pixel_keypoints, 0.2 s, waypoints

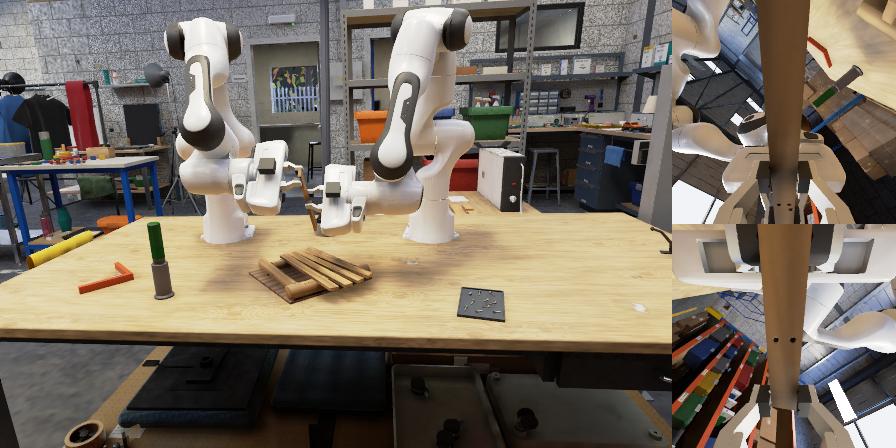R -93 -115 1016, 99 0 -12, 6 -87 49, 20. L -66 -65 1102, -99 0 11, -5 87 -49, 21. Camera 436, -4 -96 -26

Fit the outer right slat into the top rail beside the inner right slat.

R412428500460433505461422495 L520461500473475496475448504
